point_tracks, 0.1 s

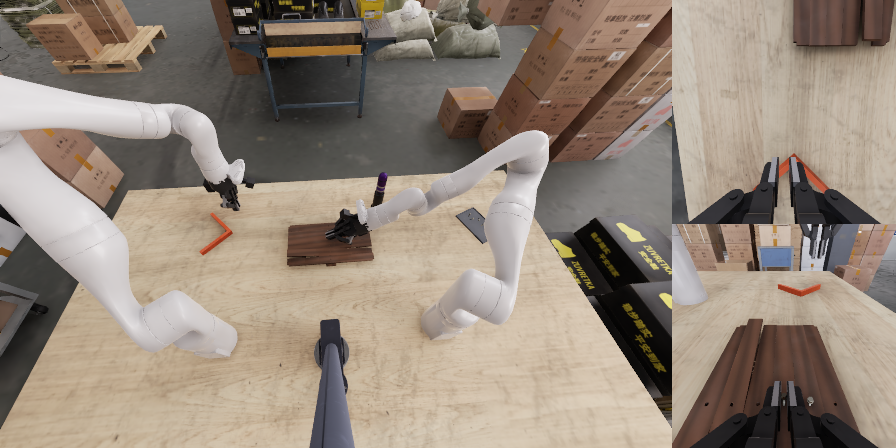R -13 38 898, -85 34 39, -7 -82 56, 6. L -350 -70 849, 0 56 83, 8 83 -56, 11. Camera 814, 0 -56 -83
0: (360.7, 221.9, 0.851)
1: (331.6, 236.3, 0.891)
2: (331.2, 230.3, 0.905)
10: (220.4, 178.4, 0.749)
11: (233.3, 206.4, 0.840)
12: (234.7, 199.5, 0.858)

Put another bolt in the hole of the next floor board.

0: (362.8, 223.9, 0.862)
1: (332.5, 236.0, 0.895)
2: (332.1, 231.4, 0.906)
10: (220.4, 178.3, 0.749)
11: (233.3, 206.4, 0.840)
12: (234.7, 199.5, 0.858)
